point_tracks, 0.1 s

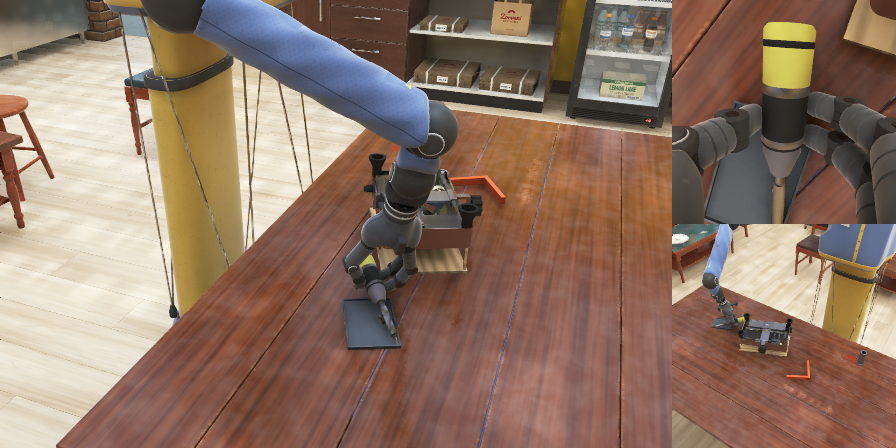R 74 107 1267, -21 71 67, 95 -3 32, 31, tips 0 -27 177, 15 26 178, -15 26 178. Base. Camera 757, 1 -87 -48
0: (389.2, 234.9, 1.186)
1: (360.8, 278.7, 1.258)
2: (384.9, 277.2, 1.275)
3: (0.000, -0.027, 0.177)
4: (0.015, 0.026, 0.178)
5: (-0.015, 0.026, 0.178)
base: (0.000, 0.000, 0.000)

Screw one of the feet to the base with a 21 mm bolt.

0: (395.6, 234.6, 1.190)
1: (365.1, 277.6, 1.260)
2: (381.6, 277.7, 1.274)
3: (0.000, -0.006, 0.169)
4: (0.015, 0.009, 0.172)
5: (-0.015, 0.008, 0.172)
